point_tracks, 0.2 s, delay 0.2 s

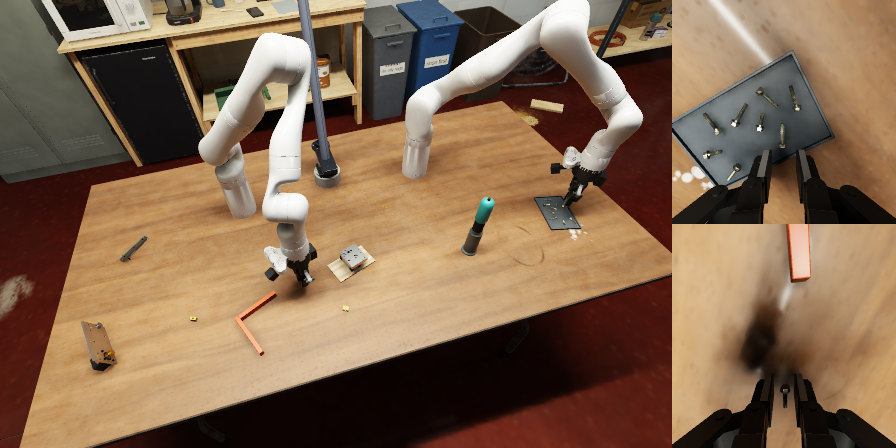R -101 161 1051, 5 64 77, -56 -62 55, 18. L 775 -87 1169, 5 65 76, 46 -69 56, 22. Camera 923, -5 -65 -76
0: (295.7, 254.0, 0.959)
1: (304.4, 281.7, 1.040)
2: (297.8, 272.7, 1.061)
10: (586.5, 168.9, 1.078)
11: (569.5, 192.5, 1.180)
12: (568.3, 200.8, 1.157)

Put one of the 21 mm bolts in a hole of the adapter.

0: (295.9, 254.1, 0.959)
1: (303.1, 279.7, 1.045)
2: (299.6, 274.9, 1.057)
